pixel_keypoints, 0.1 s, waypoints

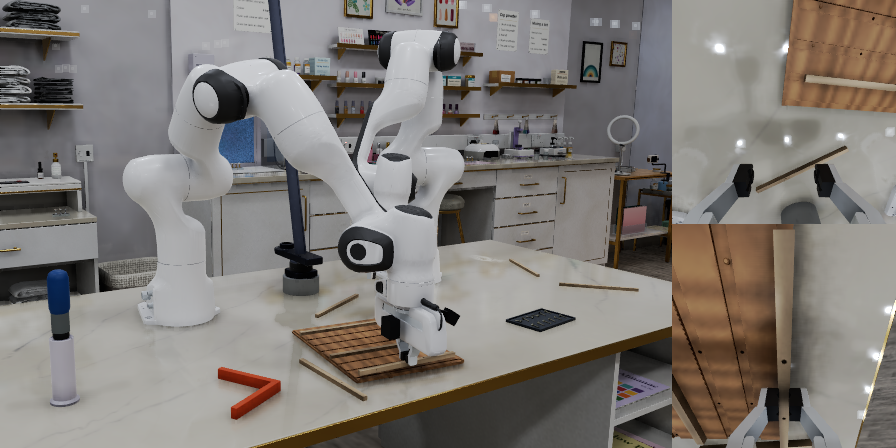R 137 251 1308, -1 98 19, 44 17 -88, 8. L 112 119 1646, -10 99 11, -83 -3 -55, 52. Camera 509, 1 -98 -17

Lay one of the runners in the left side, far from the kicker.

R573605500568692498574697503 L539501511521573521549573506
